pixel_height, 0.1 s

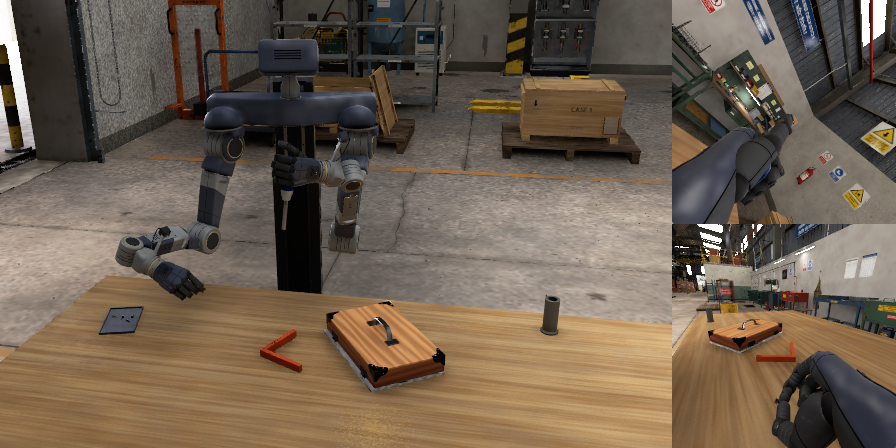R -382 858 1729, 66 73 17, 54 -30 -79, 0, tips 18 38 106, 20 51 108, 7 45 63, -10 43 56, -22 42 51. L -181 465 1715, -96 -20 20, 17 16 97, 0, tips 64 -96 80, 22 -38 75, 5 -36 74, -11 -34 73, -29 -46 76. Base. Camera 946, 0 35 93, 100 1 0

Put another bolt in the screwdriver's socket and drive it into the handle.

R217288100512497486500t501505498i500496498m500500500r500500500l501499501 L267156482499499499500t500500500i500499495m500497493r500498493l500501498 B500500500
